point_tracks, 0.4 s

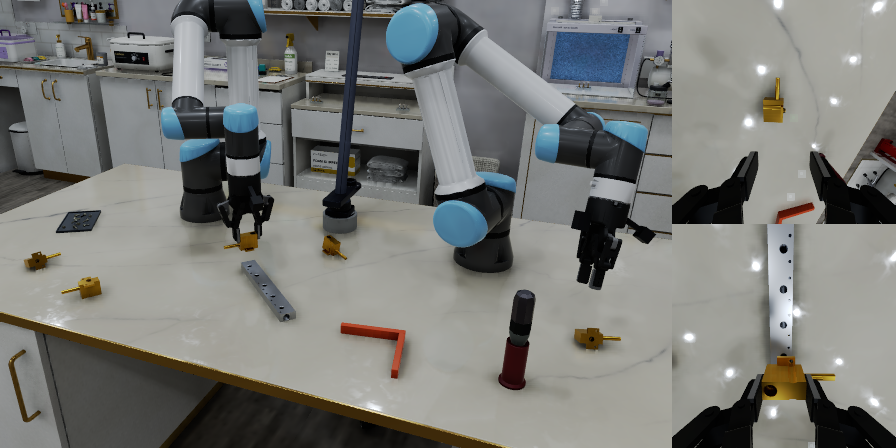R -213 17 1385, -1 92 39, -90 17 -41, 42. L 496 100 1126, -20 98 10, -4 9 -100, 56. Camera 674, 1 -92 -39
0: (243.6, 182.6, 1.338)
1: (258.6, 227.8, 1.398)
2: (233.7, 232.3, 1.372)
10: (604.6, 214.4, 1.114)
11: (597.6, 278.2, 1.088)
12: (582.1, 271.2, 1.164)

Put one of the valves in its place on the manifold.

0: (244.1, 193.1, 1.348)
1: (257.1, 237.9, 1.406)
2: (236.3, 241.8, 1.384)
10: (609.5, 233.3, 1.123)
11: (607.8, 297.6, 1.096)
12: (593.2, 290.1, 1.171)
